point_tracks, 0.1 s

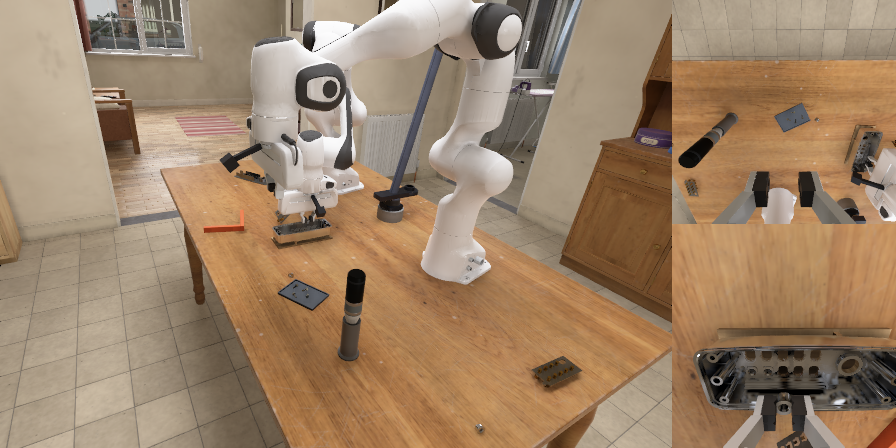R -94 -19 1267, -6 89 46, -89 16 -43, 12. L -128 -74 795, -7 89 45, -49 -42 76, 24. Camera 630, 6 -89 -45
0: (307.9, 183.9, 1.212)
1: (311.3, 216.7, 1.274)
2: (302.4, 218.2, 1.260)
10: (274.2, 130.6, 0.742)
11: (270.4, 184.2, 0.812)
12: (278.2, 191.6, 0.779)

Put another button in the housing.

0: (308.2, 187.7, 1.218)
1: (309.8, 220.4, 1.277)
2: (304.3, 221.4, 1.269)
10: (274.2, 130.6, 0.741)
11: (270.4, 184.2, 0.812)
12: (278.2, 191.6, 0.779)
